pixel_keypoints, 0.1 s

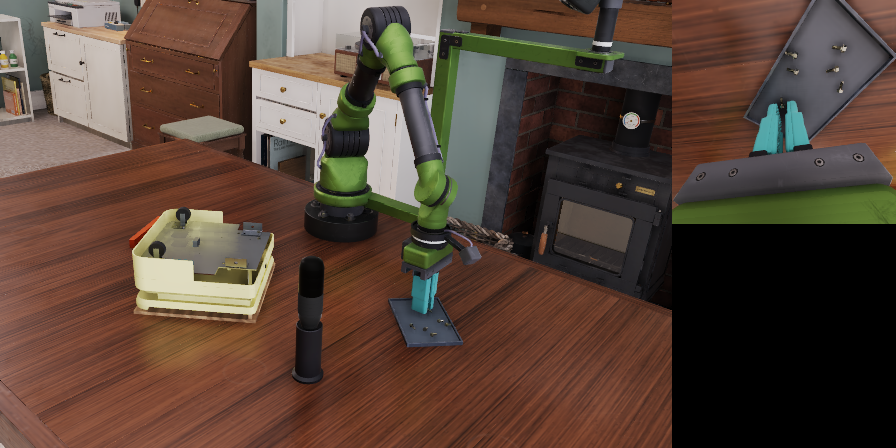R 157 143 1165, -5 92 40, -61 29 -73, 10. Camera 1362, 5 -92 -40

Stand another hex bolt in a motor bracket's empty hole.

R592527500588613497582619503
